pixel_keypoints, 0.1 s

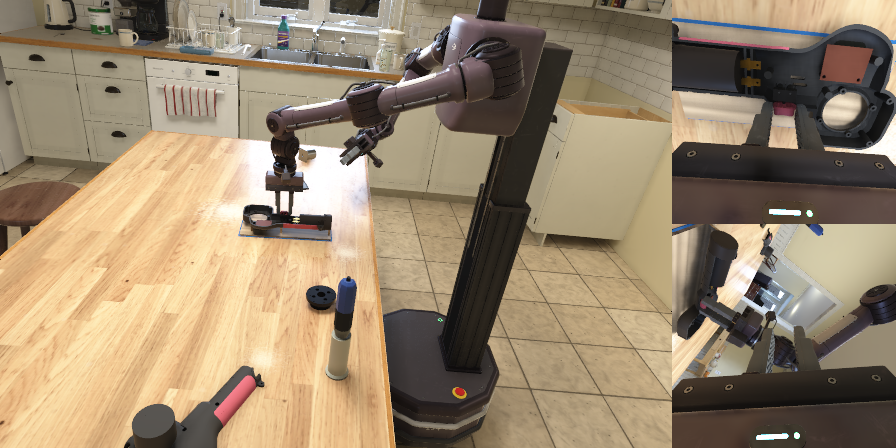R 35 -211 1500, -36 43 -83, 67 -51 -55, 22. L -159 -44 1437, -7 87 48, -100 -4 -7, 25. Base. Camera 725, 9 -87 -48

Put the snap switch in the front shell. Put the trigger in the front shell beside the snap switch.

R522385500 L448425500439477500458479501 B500500500
